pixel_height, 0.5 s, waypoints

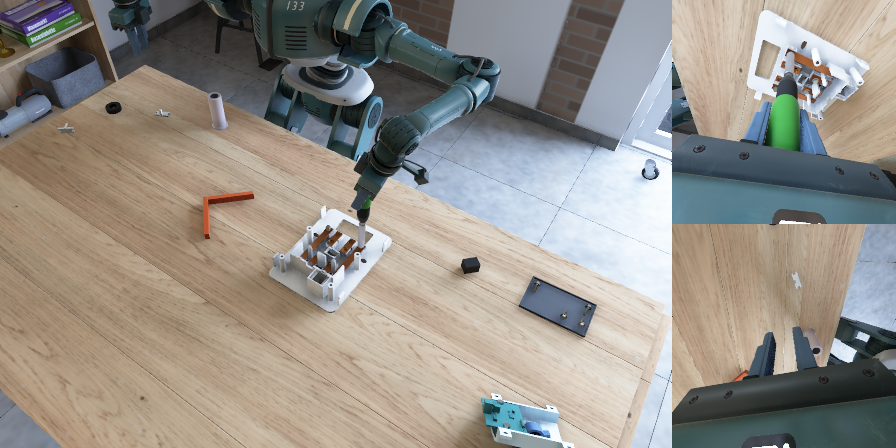R -521 760 1310, 1 100 0, 34 0 94, 24. L 56 838 822, -31 94 15, -43 0 -90, 35. Base. Camera 1027, 0 75 66, 100 0 0

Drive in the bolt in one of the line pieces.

R140046266 L360201176500500500465 B500500500
